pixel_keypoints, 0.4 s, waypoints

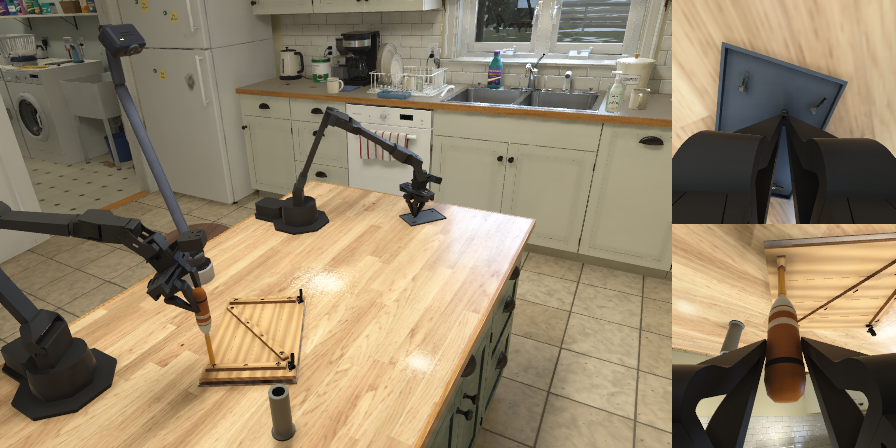R -288 166 1011, 55 75 36, 0 -43 90, 31. L 296 -36 1799, 4 90 44, -55 -34 76, 2. Camera 784, -5 -90 -44

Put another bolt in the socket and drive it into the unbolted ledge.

R324556501360626504366608498 L579440500577484498579485502
